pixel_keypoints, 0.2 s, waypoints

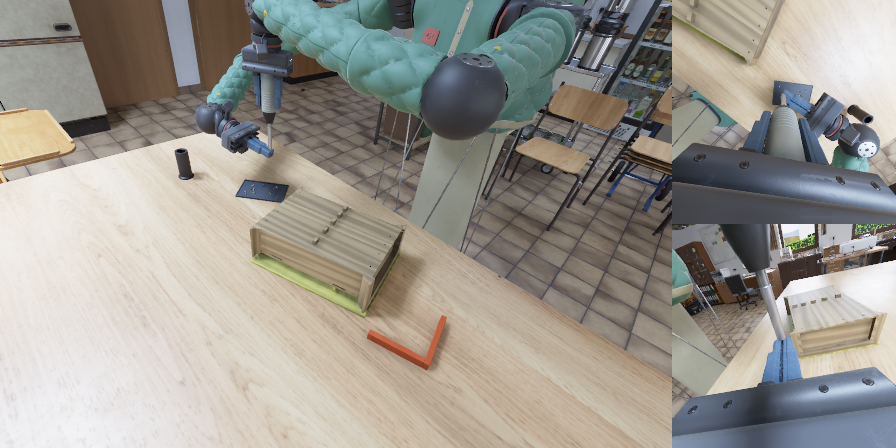R -190 -202 950, 84 51 -19, -47 52 -71, 2. L -170 -309 857, -10 78 62, -98 -20 9, 37. Base. Camera 621, 9 -77 -63

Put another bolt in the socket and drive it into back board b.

R398362501433389497430392503 L431239499425313503441320498
